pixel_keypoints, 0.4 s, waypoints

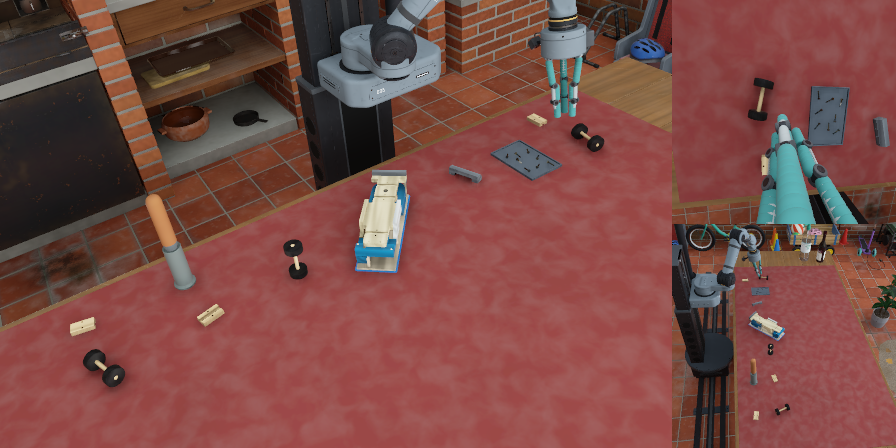R 562 -280 1521, 18 88 44, -28 48 -83, 23. Base. Camera 906, -13 -77 -63

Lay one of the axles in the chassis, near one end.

R738262521739330517740336521
